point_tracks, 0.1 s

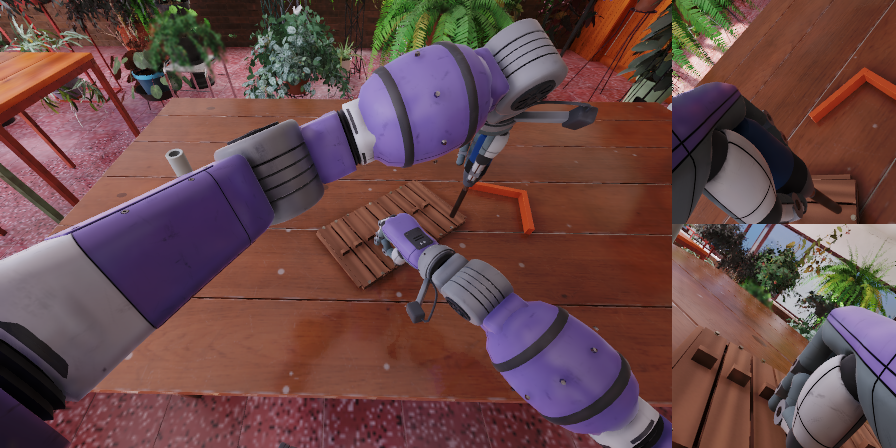R 92 37 559, -25 17 95, -40 -92 6, 0, tips 21 44 81, 18 48 124, 6 44 74, -10 40 66. L 256 -100 491, -1 67 74, -45 66 -60, 27, tips 16 -27 123, 21 -70 125, 4 -68 124, -12 -68 122. Base. Head 17 50. Camera 480, 0 -64 -77
0: (407.9, 233.1, 0.444)
1: (380.5, 245.0, 0.558)
2: (376.6, 236.2, 0.559)
3: (0.021, 0.044, 0.081)
4: (0.018, 0.048, 0.124)
5: (0.006, 0.044, 0.074)
6: (-0.010, 0.040, 0.066)
10: (504.0, 103.9, 0.403)
11: (471.3, 176.0, 0.477)
12: (474.6, 162.4, 0.505)
13: (0.016, -0.027, 0.123)
14: (0.021, -0.070, 0.125)
15: (0.004, -0.068, 0.124)
16: (-0.012, -0.068, 0.122)
base: (0.000, 0.000, 0.000)
head: (0.298, 0.874)

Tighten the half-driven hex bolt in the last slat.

0: (407.8, 233.2, 0.444)
1: (380.4, 245.0, 0.558)
2: (376.5, 236.3, 0.559)
4: (0.018, 0.048, 0.125)
6: (-0.010, 0.041, 0.066)
10: (509.8, 104.8, 0.397)
11: (476.4, 175.3, 0.476)
12: (478.5, 166.0, 0.495)
13: (0.018, -0.057, 0.111)
14: (0.020, -0.052, 0.119)
15: (0.004, -0.062, 0.122)
